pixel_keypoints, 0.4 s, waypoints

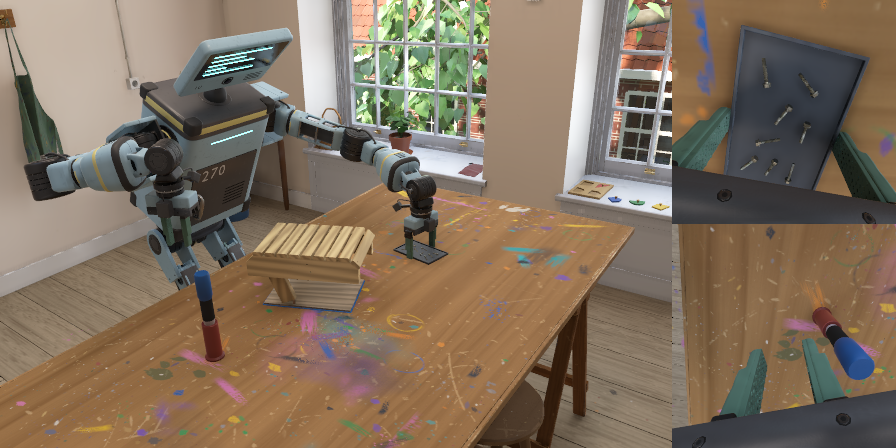R -375 39 1426, 6 91 40, 97 5 -25, 35. L 271 81 1904, 6 91 41, 74 -31 59, 96. Base. Camera 868, -6 -91 -40

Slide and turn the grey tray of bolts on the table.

R335453500 L582483501593526500571543502 B500500500
